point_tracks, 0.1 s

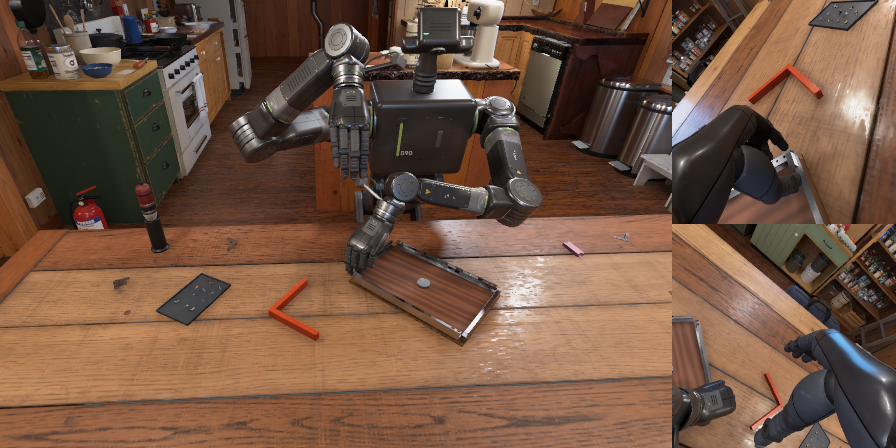R 42 -128 789, 0 84 54, 5 54 -84, 96, tips 15 -12 123, 21 106 124, 4 106 125, -13 107 122, -28 104 102. L 52 104 968, -10 82 56, 66 -36 65, 19, tips 15 -23 124, 15 -70 126, 7 -43 71, -10 -41 64, -22 -41 57. Base. Camera 658, 0 -84 -54
0: (357.8, 99.1, 0.724)
1: (353.3, 148.4, 0.838)
2: (358.8, 171.9, 0.740)
3: (0.015, -0.012, 0.123)
4: (0.021, 0.106, 0.124)
5: (0.004, 0.106, 0.125)
6: (-0.013, 0.107, 0.122)
7: (-0.028, 0.104, 0.102)
10: (363.2, 225.3, 0.900)
11: (361.1, 261.7, 0.980)
12: (351.2, 268.5, 0.955)
13: (0.015, -0.023, 0.124)
14: (0.015, -0.070, 0.126)
15: (0.007, -0.043, 0.071)
16: (-0.010, -0.041, 0.064)
17: (-0.022, -0.041, 0.057)
base: (0.000, 0.000, 0.000)

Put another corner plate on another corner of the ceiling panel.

0: (357.9, 99.3, 0.724)
1: (353.3, 148.6, 0.837)
2: (358.7, 172.1, 0.740)
10: (362.9, 220.7, 0.893)
11: (360.6, 257.9, 0.973)
12: (351.0, 264.3, 0.948)
13: (0.015, -0.025, 0.124)
15: (0.007, -0.043, 0.073)
16: (-0.010, -0.040, 0.065)
17: (-0.022, -0.041, 0.058)
